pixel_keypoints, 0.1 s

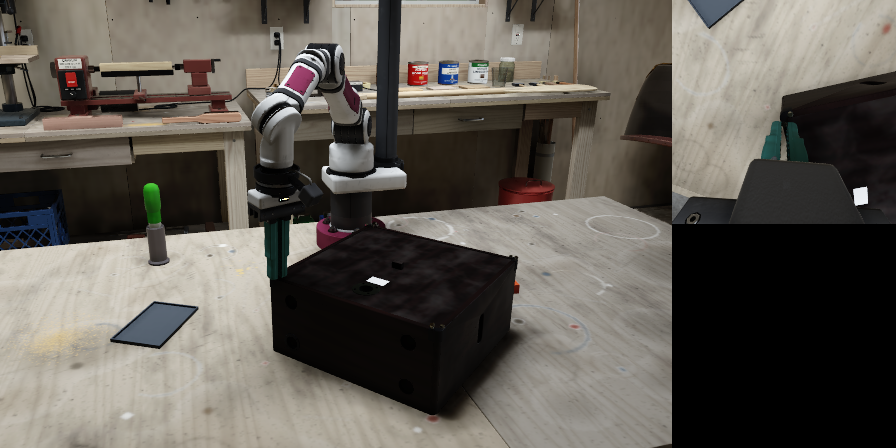R -94 74 966, -4 92 39, 80 -21 57, 6. Camera 553, 0 -94 -34

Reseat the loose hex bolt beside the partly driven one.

R440464501430574496451564505
